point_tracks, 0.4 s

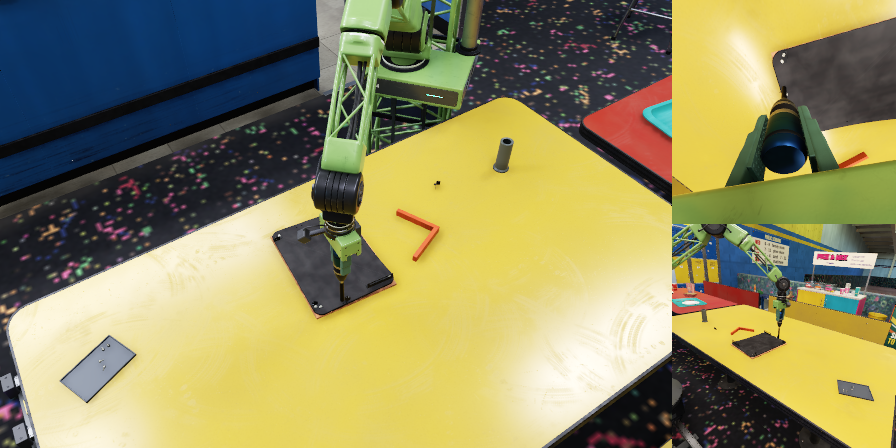R 12 98 1346, 2 68 73, -46 -64 61, 36. Base. Camera 1971, -3 -68 -73
0: (339.0, 230.5, 1.258)
1: (345.6, 273.6, 1.329)
2: (334.5, 257.1, 1.363)
base: (0.000, 0.000, 0.000)

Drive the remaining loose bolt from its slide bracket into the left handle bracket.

0: (339.0, 229.8, 1.259)
1: (342.0, 267.5, 1.341)
2: (338.0, 261.6, 1.353)
